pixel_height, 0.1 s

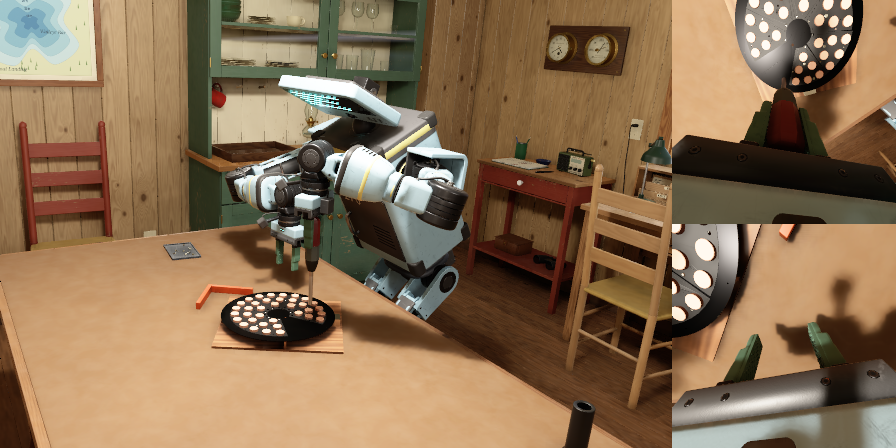R -107 635 1683, 0 100 -1, -68 0 73, 60. L -28 466 1394, 1 100 0, 45 -1 89, 32. Base. Camera 719, 2 29 96, 100 -6 0

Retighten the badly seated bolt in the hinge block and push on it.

R286262083 L312240253500500500468 B504533500
